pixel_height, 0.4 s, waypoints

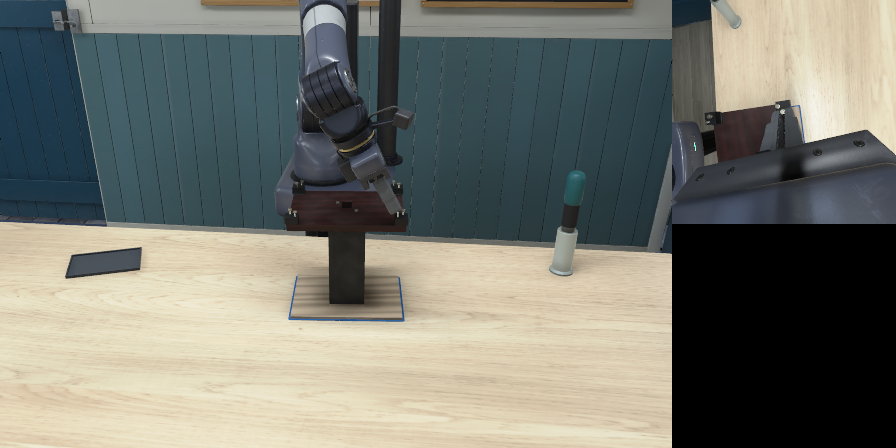R 91 419 957, 46 88 11, 10 8 -99, 6. Base. Camera 649, 0 43 90, 100 1 0

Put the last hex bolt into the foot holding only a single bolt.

R391206225500502500494 B500500500
